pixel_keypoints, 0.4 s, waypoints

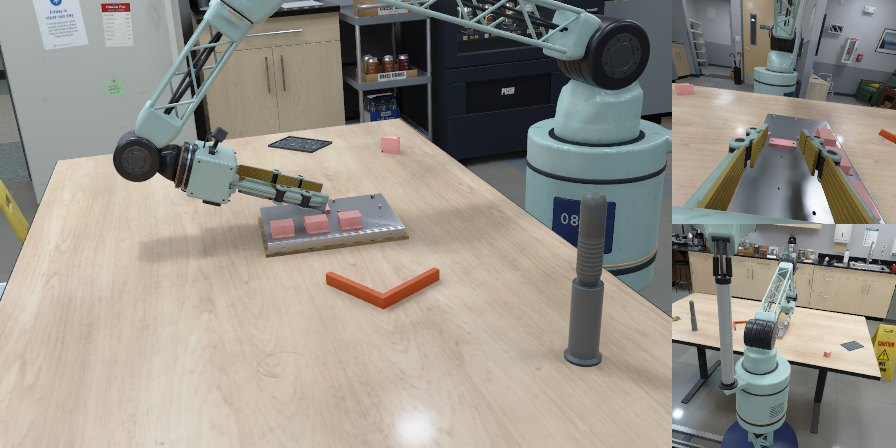R -47 -59 1449, 94 20 26, 17 36 -92, 62. Base. Camera 550, -6 -92 -38

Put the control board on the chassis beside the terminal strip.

R413405489
